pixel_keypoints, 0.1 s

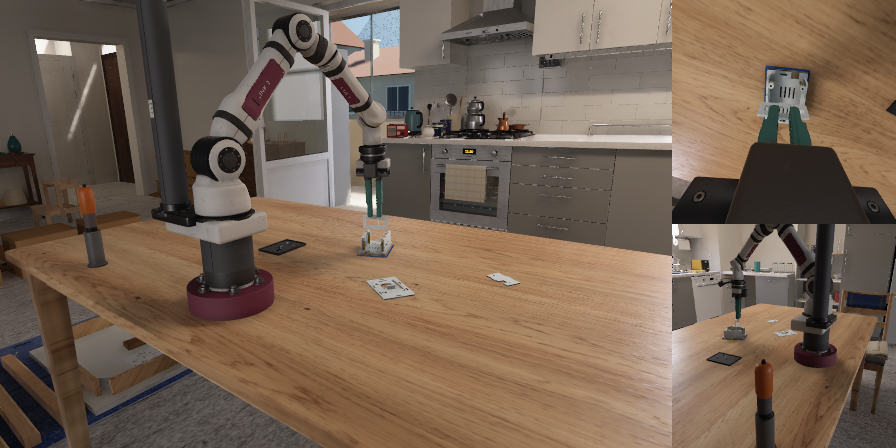R 101 -31 1156, 6 95 30, -95 -3 30, 12. Camera 372, -3 -97 -25

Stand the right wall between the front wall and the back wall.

R539409550544476537536476535
